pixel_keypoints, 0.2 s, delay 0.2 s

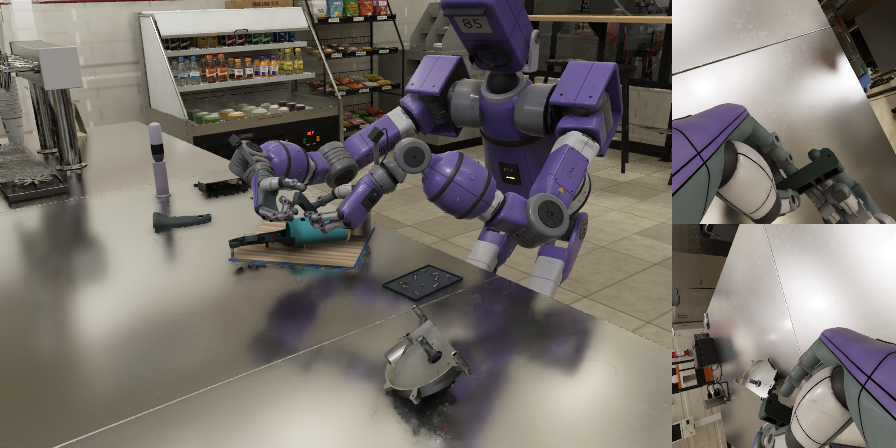R -79 -48 1222, 80 3 -60, -28 90 -33, 21, tips 15 21 124, 15 72 125, 6 43 74, -10 40 66. L -44 -25 1238, -85 14 51, 17 -84 52, 9, tips 15 -35 124, 24 -58 126, 7 -58 124, -10 -43 55. Base. Camera 572, -2 -94 -34

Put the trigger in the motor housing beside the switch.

R417462499t500500500i500500500m500500500r500500500 L529465500478474498476486502t503481493i498510497m498510495r500500500
